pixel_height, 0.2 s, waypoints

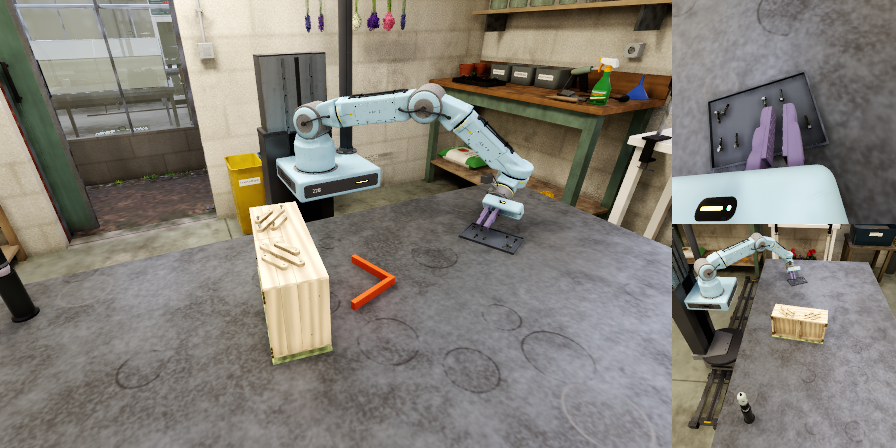R 402 489 888, -60 55 -57, -69 0 72, 10. Base. Camera 521, -1 48 88, 100 2 0

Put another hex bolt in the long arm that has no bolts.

R480224028500502500500
